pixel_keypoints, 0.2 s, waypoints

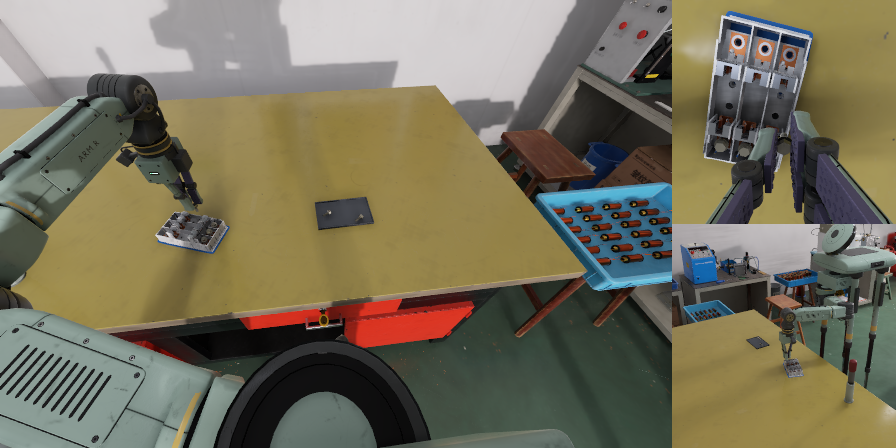R -347 -54 626, 0 63 78, 0 -78 63, 9. Base. Camera 541, 0 -63 -77

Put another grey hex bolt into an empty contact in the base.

R309403508335469510339460503
